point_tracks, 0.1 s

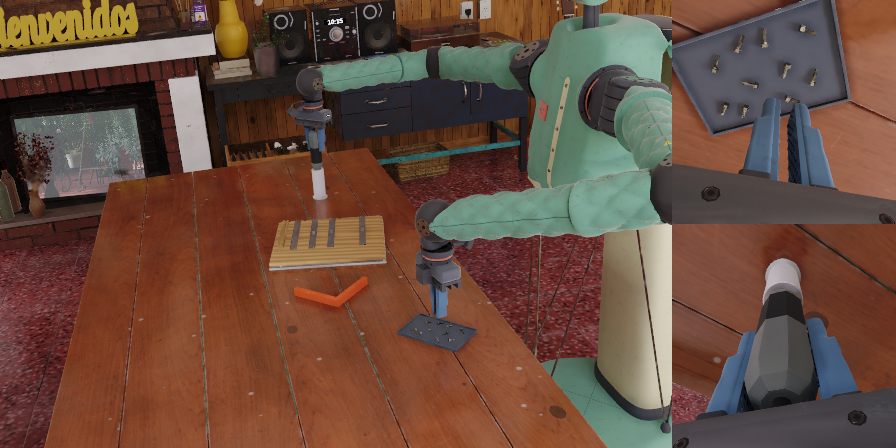R -63 -248 2445, 8 92 39, -82 -16 55, 34. L 222 184 1636, 8 92 39, 39 33 -86, 8. Camera 1659, -8 -92 -39
0: (311.9, 109.0, 2.398)
1: (322.0, 146.4, 2.430)
2: (308.5, 144.6, 2.460)
10: (436.7, 258.5, 1.589)
11: (441.6, 311.6, 1.624)
12: (435.0, 306.0, 1.648)

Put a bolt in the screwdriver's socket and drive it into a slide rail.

0: (311.9, 109.3, 2.398)
1: (317.8, 146.1, 2.440)
2: (312.7, 145.4, 2.451)
10: (436.7, 258.5, 1.590)
11: (441.8, 311.7, 1.624)
12: (434.9, 305.8, 1.649)
